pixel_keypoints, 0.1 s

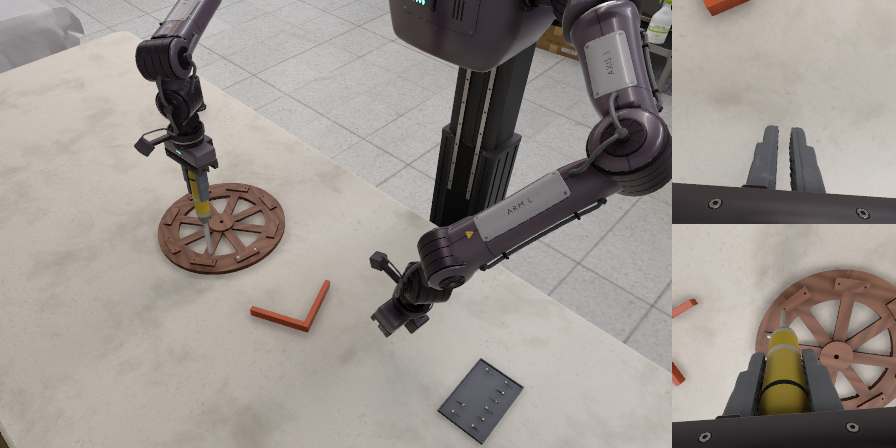R -283 -67 1151, 1 76 65, -73 -44 53, 29. L 100 192 1076, -23 48 85, 76 -46 46, 9. Base. Camera 1739, -1 -71 -70

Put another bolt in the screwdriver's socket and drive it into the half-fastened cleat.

R352374499366452506359446492 L591635481579668480567684477 B500500500
